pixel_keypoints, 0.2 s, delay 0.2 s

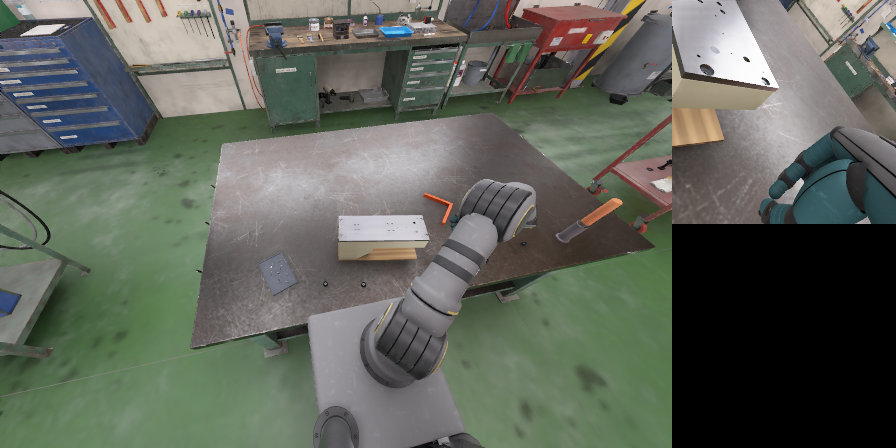R 427 21 796, -1 59 81, -51 -69 51, 0, tips 14 32 102, 15 47 103, 5 36 54. Base. Camera 1551, 0 -59 -81

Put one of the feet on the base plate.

R647489503630523502627516504t500500500i500501500m500501498 B500500500
